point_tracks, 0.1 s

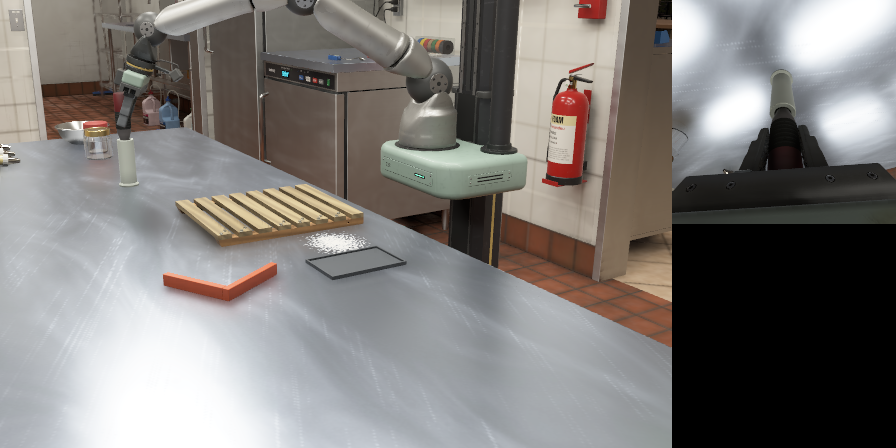R -504 -248 1783, -35 90 25, 8 30 -95, 35. Base. Camera 455, 0 -95 -30
0: (137.4, 70.9, 1.753)
1: (125.4, 117.1, 1.809)
2: (121.1, 120.9, 1.757)
base: (0.000, 0.000, 0.000)

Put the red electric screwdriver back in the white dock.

0: (138.1, 73.9, 1.755)
1: (125.7, 120.3, 1.807)
2: (122.2, 123.5, 1.763)
